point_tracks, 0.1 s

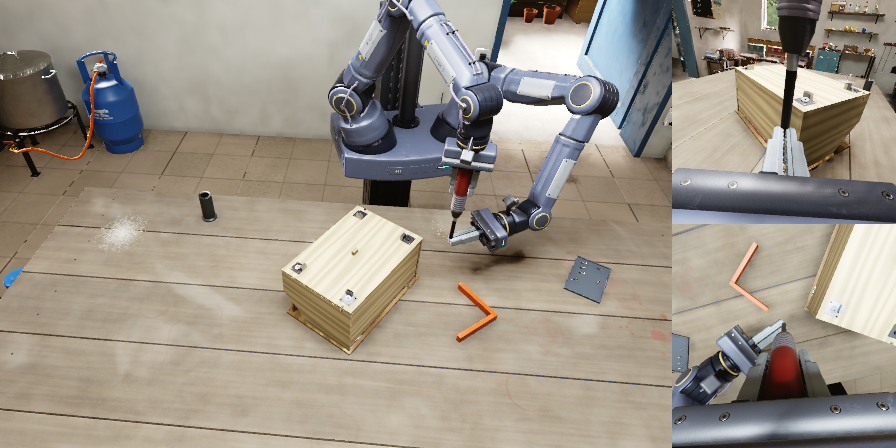R 294 -82 1150, 0 74 67, -97 -17 19, 32. L 304 41 1263, -95 29 -9, -27 -65 71, 2. Base. Camera 1033, 1 -74 -67
0: (470.0, 144.5, 1.069)
1: (471.7, 189.6, 1.145)
2: (449.4, 186.2, 1.155)
10: (496.0, 225.3, 1.274)
11: (451.1, 236.1, 1.271)
12: (454.8, 241.8, 1.256)
base: (0.000, 0.000, 0.000)

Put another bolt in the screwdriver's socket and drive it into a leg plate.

0: (469.9, 144.7, 1.070)
1: (469.4, 189.4, 1.147)
2: (451.4, 186.6, 1.154)
10: (495.9, 225.3, 1.274)
11: (451.2, 236.2, 1.270)
12: (454.6, 241.5, 1.256)
